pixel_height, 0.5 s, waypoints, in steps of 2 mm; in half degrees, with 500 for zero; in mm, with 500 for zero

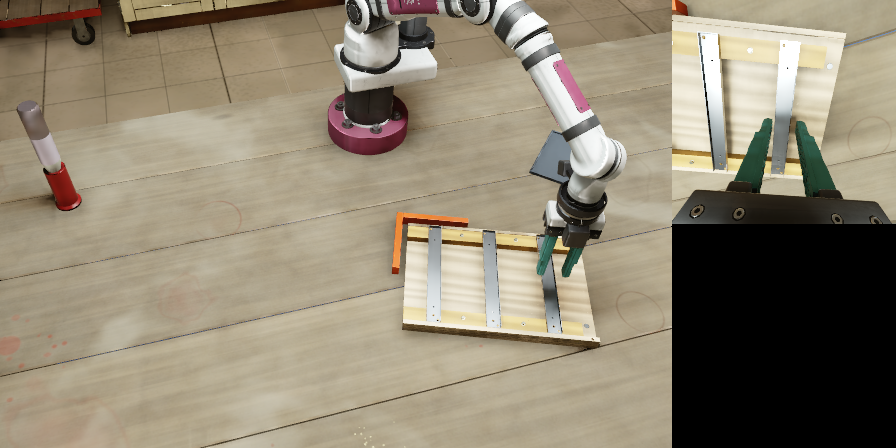R 361 852 675, 0 100 -1, 99 0 -11, 29. Camera 1668, 0 74 67, 100 0 0

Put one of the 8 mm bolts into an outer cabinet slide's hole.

R574192413494494500481
